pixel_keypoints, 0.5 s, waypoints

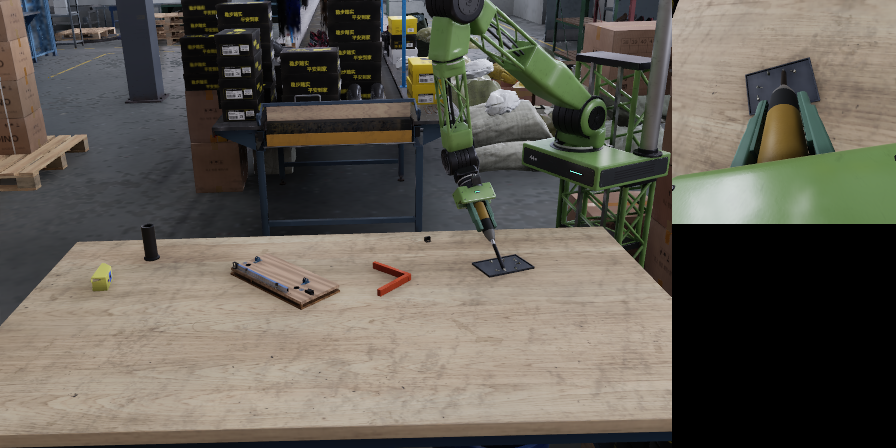R 440 16 1974, 27 88 -38, -94 16 -31, 34. Base. Camera 845, -3 -93 -37

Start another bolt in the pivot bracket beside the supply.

R636454497658507496644510498 B500500500
